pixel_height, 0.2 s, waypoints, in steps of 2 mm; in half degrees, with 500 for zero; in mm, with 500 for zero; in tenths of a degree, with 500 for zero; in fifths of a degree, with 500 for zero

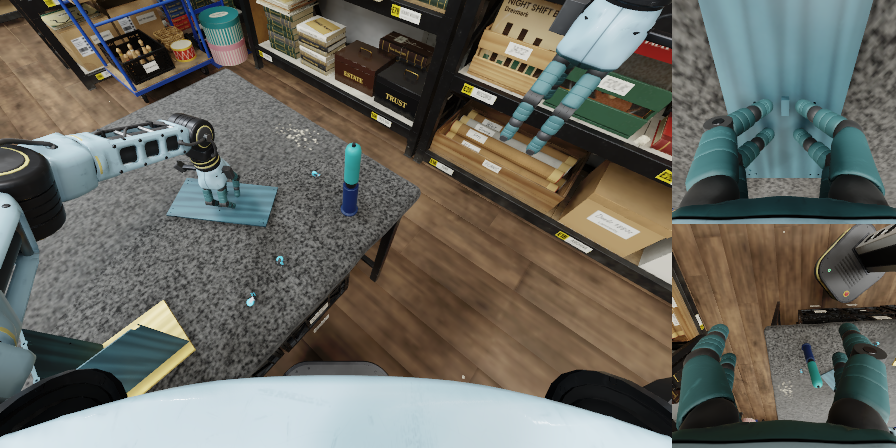R 293 242 330, 0 100 0, -71 0 -70, 112, tips 19 -66 131, 19 66 131, -19 66 131, -19 -66 131. L -297 590 450, 0 100 0, 13 0 99, 22, tips 19 19 131, 19 -19 132, -19 -19 132, -19 19 131. Base. Head 0 58. Camera 1379, 0 85 53, 100 0 0

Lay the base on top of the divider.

R543115568500500500500t500500500i500500500 L228197393499502500499t500500500i500500499m500500499r500500500 B500500499
